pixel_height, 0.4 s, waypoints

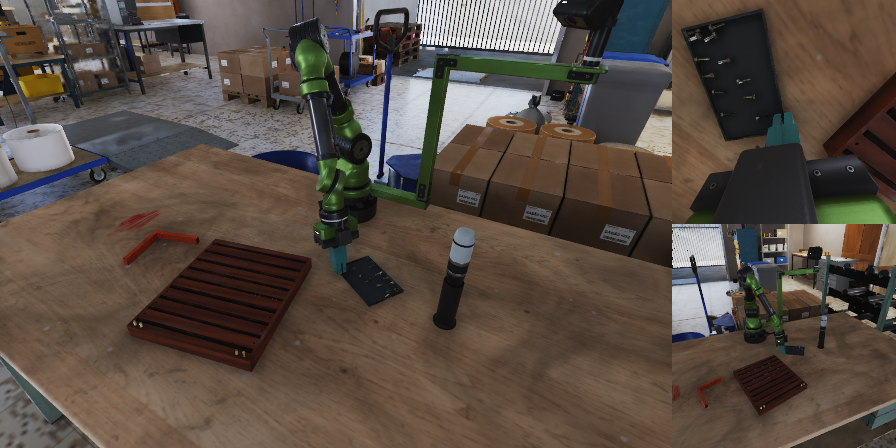R 11 568 684, 9 98 -16, -87 0 -49, 3. Camera 586, 0 54 84, 100 -1 0

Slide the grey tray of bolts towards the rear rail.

R338266018500499501506
